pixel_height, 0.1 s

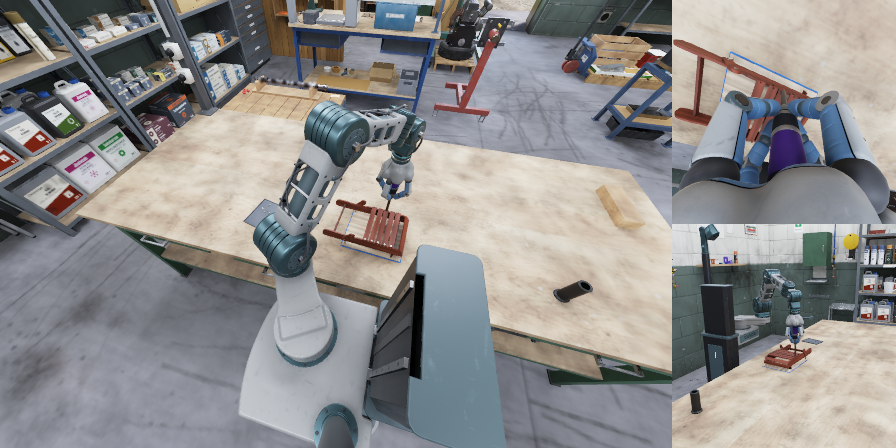R 205 605 581, 2 100 2, 78 0 -63, 20, tips 0 -20 155, 20 0 155, 0 19 155, -19 0 154. Base. Head -75 54. Camera 774, 0 81 59, 100 0 0

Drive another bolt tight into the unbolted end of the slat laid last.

R390193166500500500485t500524485i462490471m501471481r535489475 B500500500
